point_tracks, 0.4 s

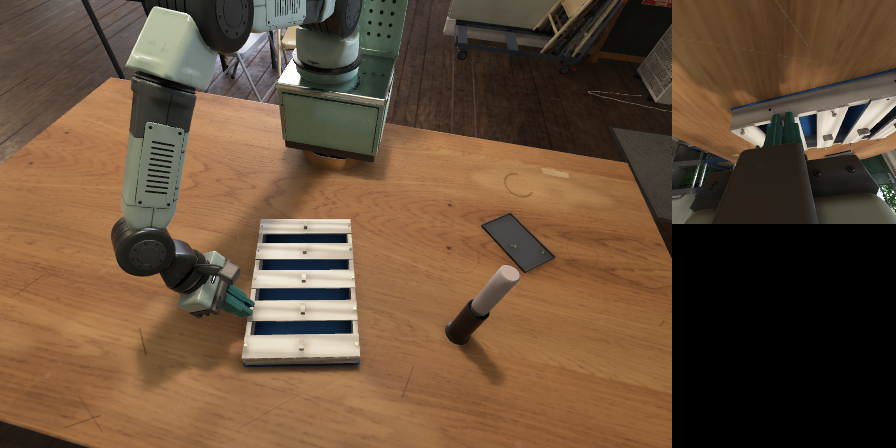R -172 156 629, 45 57 68, 6 -78 62, 6. Camera 651, 4 -61 -79
0: (195.7, 276.4, 0.547)
1: (241.4, 313.0, 0.621)
2: (244.6, 299.9, 0.637)

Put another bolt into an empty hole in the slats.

0: (188.1, 279.4, 0.558)
1: (241.1, 312.1, 0.625)
2: (243.6, 302.1, 0.638)
